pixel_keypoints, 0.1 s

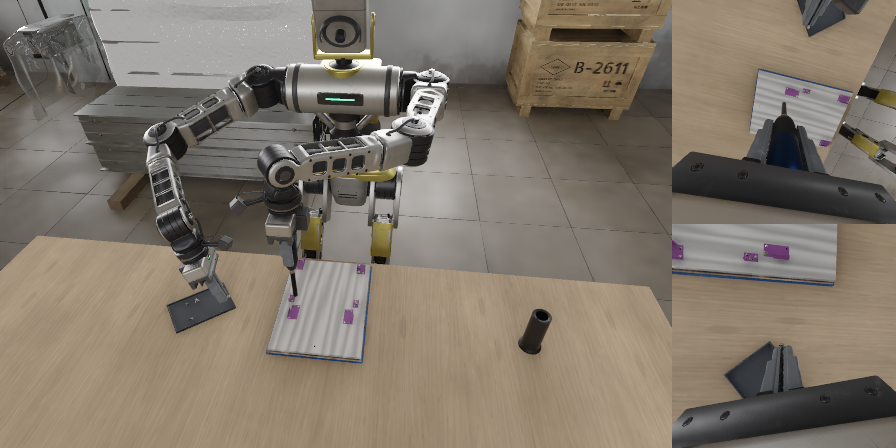R -269 169 1013, 35 81 47, 10 47 -88, 2. L -93 61 879, 3 77 63, 13 -63 76, 31. Base. Camera 1590, -3 -77 -63

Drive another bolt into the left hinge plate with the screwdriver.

R370551522409600495404610489 L447472499454537486453548513 B500500500
